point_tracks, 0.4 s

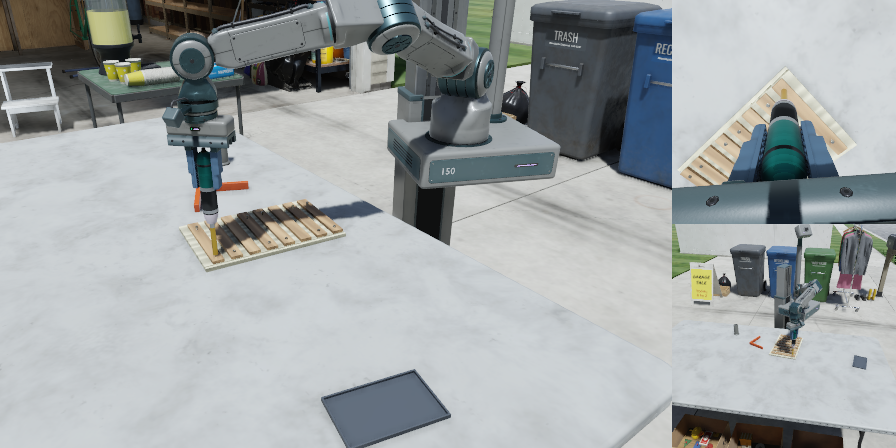R -239 -79 1017, 0 89 45, -99 -7 15, 30. Base. Camera 556, 0 -90 -44
0: (198.6, 116.6, 0.963)
1: (218.8, 181.0, 1.013)
2: (193.3, 179.4, 1.020)
base: (0.000, 0.000, 0.000)

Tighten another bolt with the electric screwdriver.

0: (198.8, 118.9, 0.965)
1: (211.3, 182.6, 1.017)
2: (201.0, 181.9, 1.020)
